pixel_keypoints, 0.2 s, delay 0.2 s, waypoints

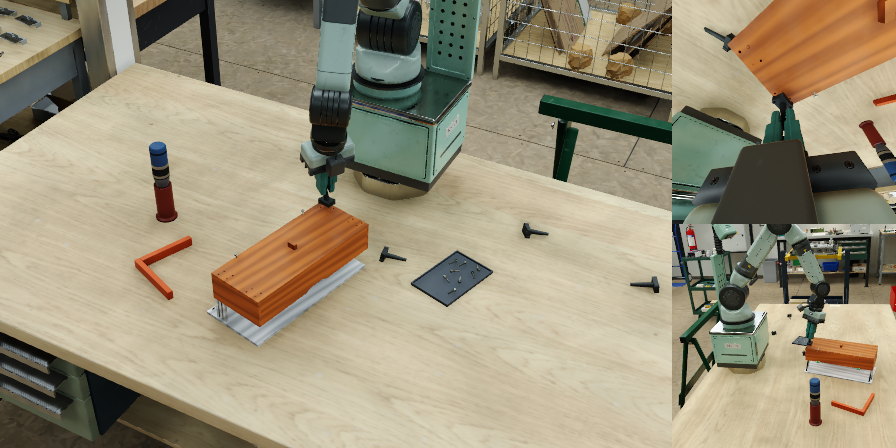R -21 -78 1862, -5 61 79, -90 32 -31, 7. Camera 1239, 0 -80 -61

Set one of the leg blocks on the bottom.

R491385503493444502484448503
